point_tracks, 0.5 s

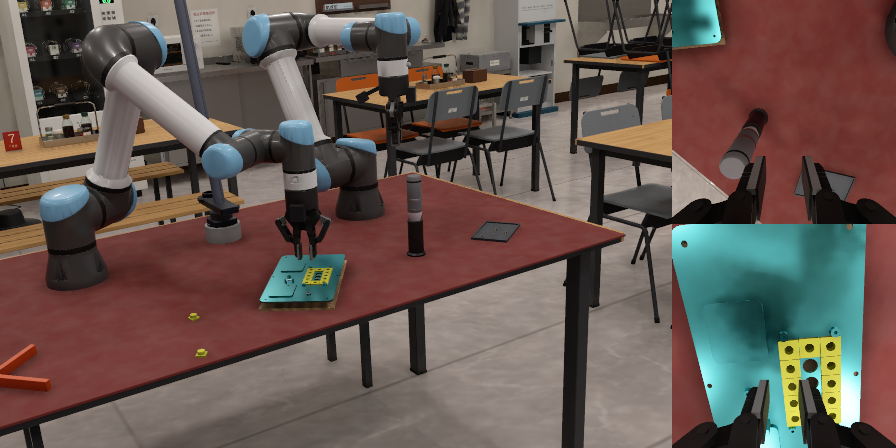R -71 58 1777, 6 95 30, 98 0 -21, 23. L 152 -224 1925, 7 95 29, 20 -30 93, 28. Camera 1427, -6 -95 -30
0: (300.7, 198.3, 1.741)
1: (295.7, 247.8, 1.781)
2: (313.5, 247.9, 1.772)
10: (392.9, 86.2, 1.890)
11: (396.4, 132.3, 1.947)
12: (394.0, 136.0, 1.903)

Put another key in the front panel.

0: (252.1, 204.2, 1.684)
1: (248.4, 254.1, 1.731)
2: (265.2, 256.7, 1.708)
10: (392.9, 86.2, 1.890)
11: (396.4, 132.3, 1.948)
12: (394.0, 135.9, 1.903)
